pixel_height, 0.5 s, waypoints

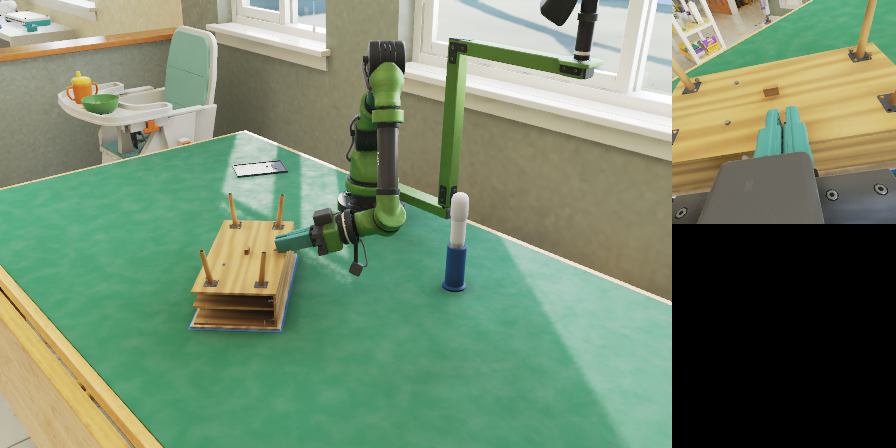R -108 623 1240, -96 28 5, 5 0 100, 6. Camera 717, 0 42 91, 100 0 0

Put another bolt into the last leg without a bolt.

R280238106501500498494
